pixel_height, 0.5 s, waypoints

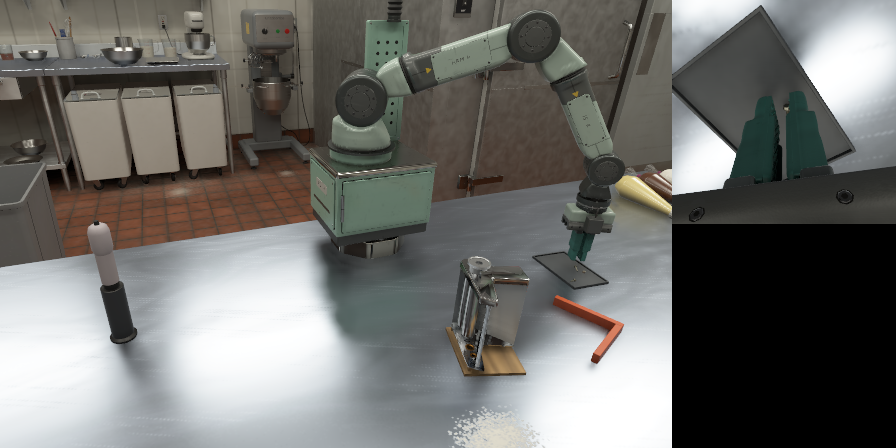R 592 542 951, -1 100 0, 99 1 -14, 11. Camera 579, 1 44 90, 100 -1 0

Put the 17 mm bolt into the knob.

R575262014500507500500
